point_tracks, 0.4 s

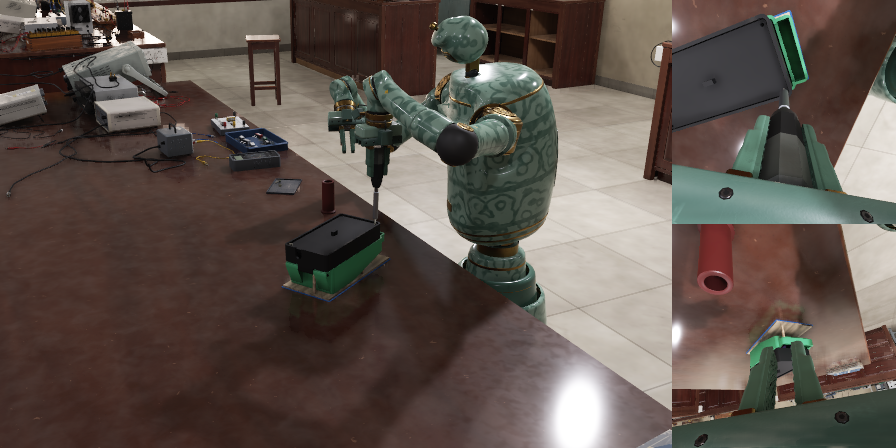R 38 -231 2276, 7 93 -37, 100 -4 8, 16. L 105 -135 1890, -2 94 35, 91 -13 40, 29. Base. Camera 843, -1 -93 -37
0: (344.5, 113.5, 2.320)
1: (341.7, 147.8, 2.274)
2: (353.2, 147.4, 2.277)
10: (378.0, 123.6, 1.847)
11: (384.7, 168.9, 1.899)
12: (367.6, 170.9, 1.880)
base: (0.000, 0.000, 0.000)

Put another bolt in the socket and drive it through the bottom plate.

0: (344.7, 113.3, 2.320)
1: (341.8, 147.7, 2.274)
2: (353.4, 147.3, 2.277)
10: (384.9, 121.9, 1.861)
11: (386.7, 168.3, 1.905)
12: (373.2, 168.6, 1.888)
